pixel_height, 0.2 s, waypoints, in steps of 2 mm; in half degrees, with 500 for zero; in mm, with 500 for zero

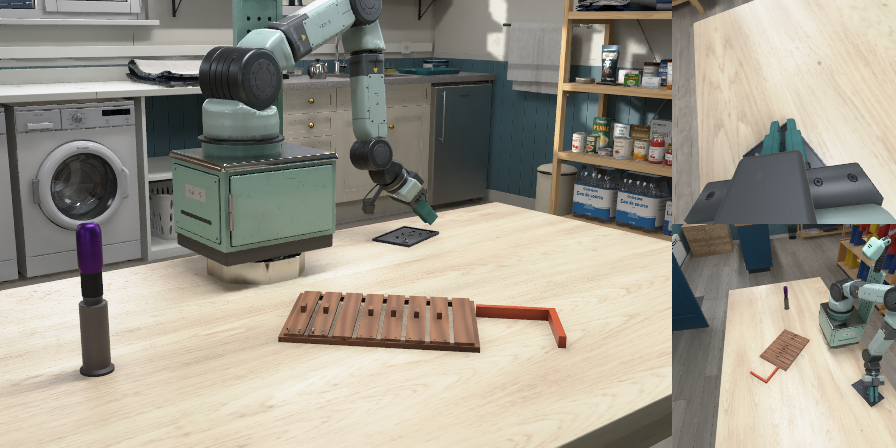R 221 438 1878, 63 70 33, 45 1 -89, 10. Camera 1243, 0 24 97, 100 -1 0

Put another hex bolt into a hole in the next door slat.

R428219398499504500500
